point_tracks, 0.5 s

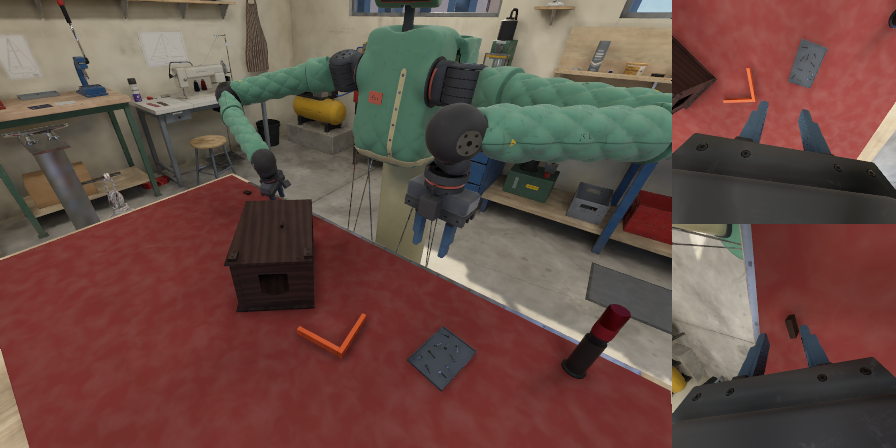R -236 -102 1246, 10 59 80, -36 77 -52, 44. L 178 37 574, -1 83 56, 70 41 -59, 44. Base. Camera 1434, 1 -83 -56
0: (269.6, 177.6, 1.150)
1: (281.2, 192.7, 1.263)
2: (274.0, 204.0, 1.230)
10: (442.5, 185.8, 0.506)
11: (444.7, 250.4, 0.555)
12: (415.0, 235.4, 0.593)
base: (0.000, 0.000, 0.000)

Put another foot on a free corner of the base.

0: (267.9, 180.6, 1.145)
1: (282.8, 194.2, 1.256)
2: (271.5, 204.3, 1.236)
